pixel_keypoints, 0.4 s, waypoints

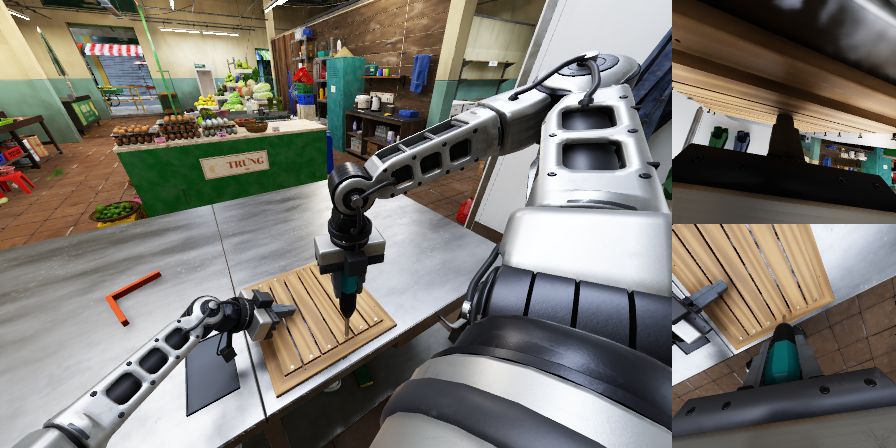R 23 124 440, 1 83 55, 97 -15 21, 31. L -117 218 576, 62 22 76, -64 -42 64, 0. Base. Head -47 33. Camera 1294, 0 -84 -54

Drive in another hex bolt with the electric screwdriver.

R512523510505598514515595499 L410633504450623507456634499 B500500500 E501500
